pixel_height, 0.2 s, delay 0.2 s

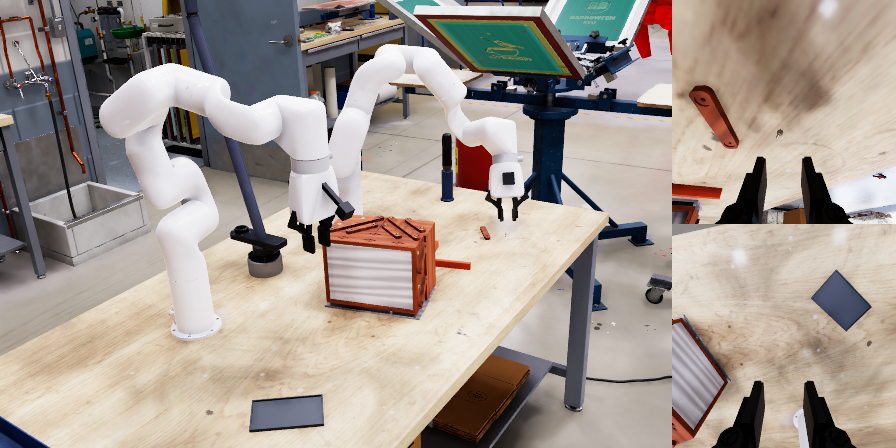R -79 587 1321, 0 100 0, -73 0 -69, 34. L 467 839 1986, -2 89 -45, 100 0 -5, 30. Camera 907, -3 39 92, 100 7 0

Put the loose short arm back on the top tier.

L507212068534496498500
